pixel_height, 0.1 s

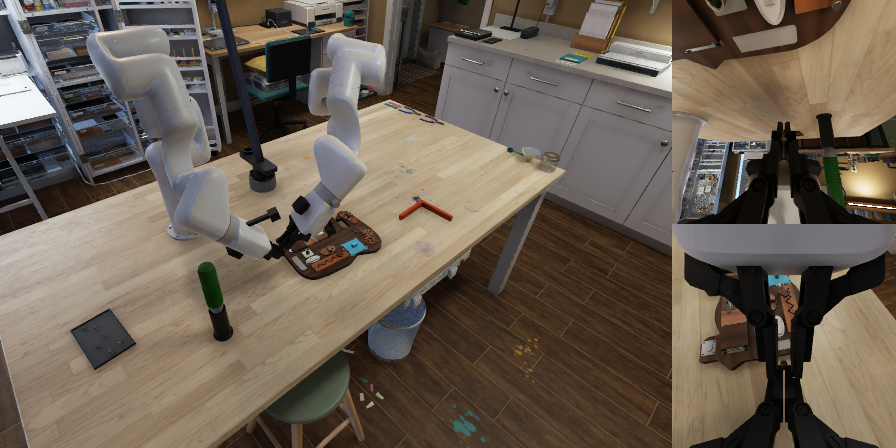R -149 720 764, 64 71 29, 41 0 -91, 2. L -112 690 780, -65 71 -29, 41 0 -91, 11. Camera 826, 2 63 78, 100 -2 0

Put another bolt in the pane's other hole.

R274250106500500500499 L286239132
